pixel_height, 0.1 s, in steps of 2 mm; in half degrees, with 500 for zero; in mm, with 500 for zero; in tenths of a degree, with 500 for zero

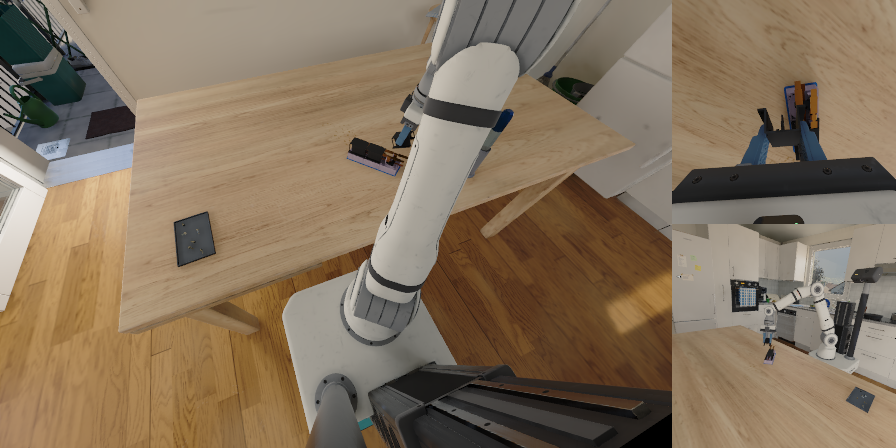R 208 475 597, -18 98 9, -52 -2 -85, 37. Base. Camera 1338, 0 86 51, 100 0 0

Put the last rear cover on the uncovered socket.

R403139432515497523494 B500500500
